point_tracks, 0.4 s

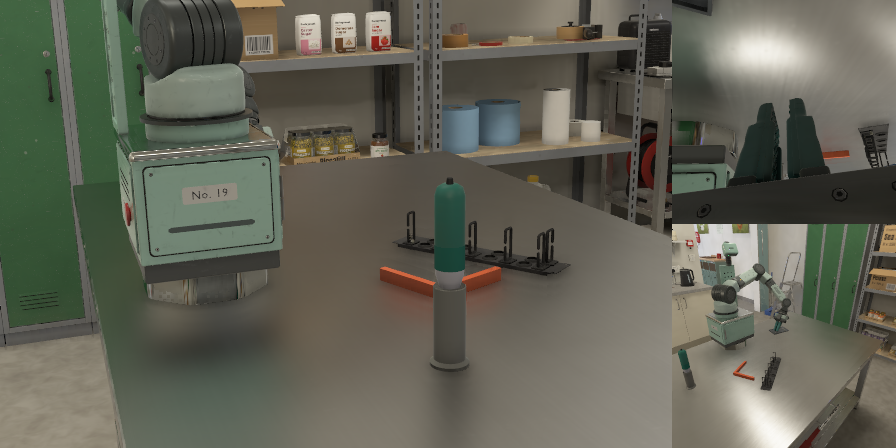R -140 -66 1694, 30 90 -31, 84 -9 54, 12. Camera 449, -3 -96 -26
0: (243.8, 132.9, 1.732)
1: (253.4, 188.6, 1.686)
2: (268.2, 187.4, 1.703)

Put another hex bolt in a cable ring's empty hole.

0: (200.8, 140.1, 1.797)
1: (211.9, 187.9, 1.733)
2: (227.1, 186.2, 1.749)
